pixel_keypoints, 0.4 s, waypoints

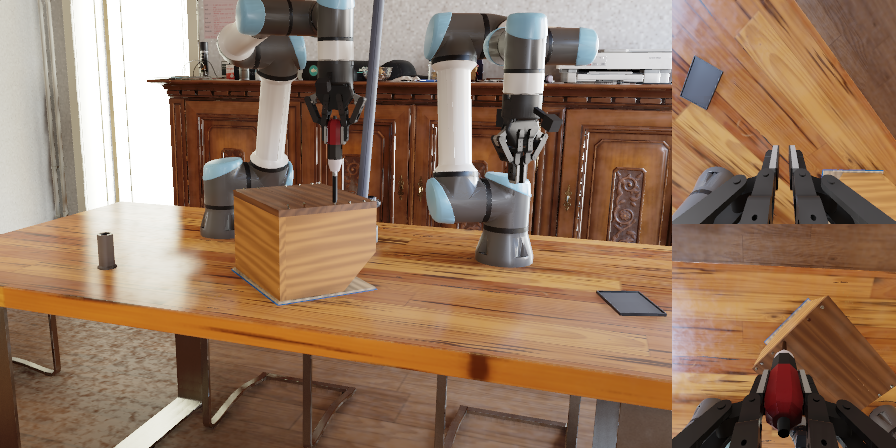R -2 -196 1463, 0 98 21, -95 -7 29, 30. L 360 -106 1353, 0 98 22, -88 10 -46, 10. Camera 491, 0 -98 -22

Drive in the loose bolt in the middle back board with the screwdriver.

R498281501503366504493366498 L683327500
